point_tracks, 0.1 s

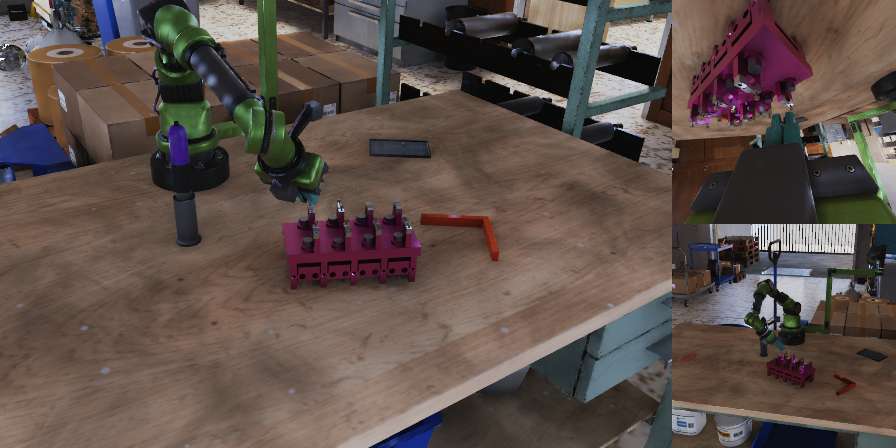R -44 -50 1072, 24 33 91, -92 -22 32, 6. Camera 631, 2 -87 -49
0: (285.8, 162.0, 0.963)
1: (315.4, 194.1, 1.068)
2: (301.0, 190.9, 1.077)

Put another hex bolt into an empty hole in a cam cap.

0: (285.6, 167.6, 0.967)
1: (313.3, 198.7, 1.073)
2: (302.1, 196.2, 1.080)
